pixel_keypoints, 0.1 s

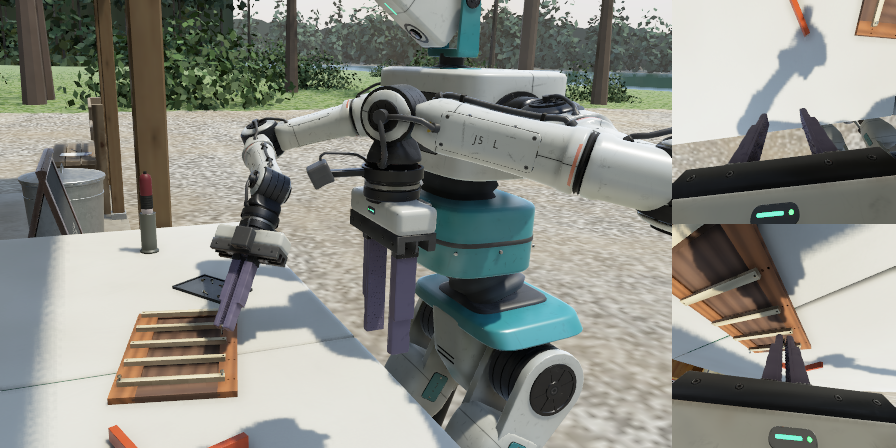R -185 164 1041, -25 89 -37, 94 13 -33, 6. L 60 129 750, -2 96 26, -37 -25 90, 56. Base. Camera 1257, 2 -97 -26

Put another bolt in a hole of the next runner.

R414565497386659488396662489 L552516500535640500563679500
